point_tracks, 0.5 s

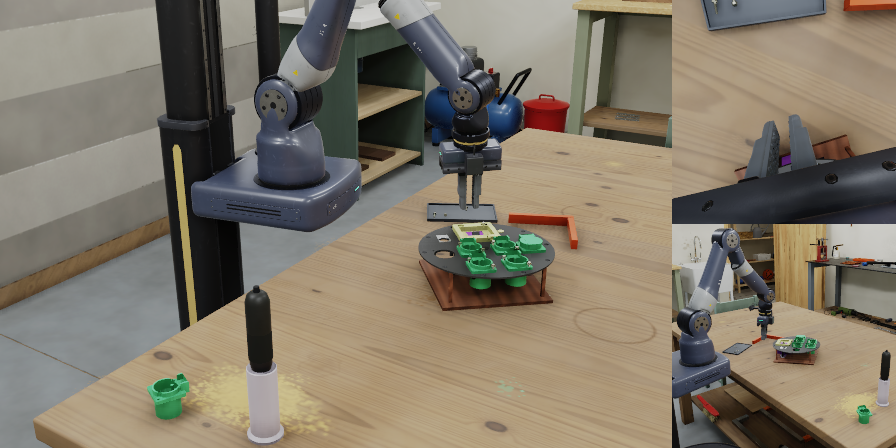R 260 -44 1593, 6 88 47, 100 -8 3, 13. Base. Camera 652, -2 -93 -38
0: (469.4, 143.7, 1.537)
1: (459.6, 201.3, 1.592)
2: (476.5, 200.0, 1.593)
base: (0.000, 0.000, 0.000)

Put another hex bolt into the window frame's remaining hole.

0: (457.2, 172.3, 1.581)
1: (443.9, 200.0, 1.691)
2: (460.1, 199.3, 1.690)
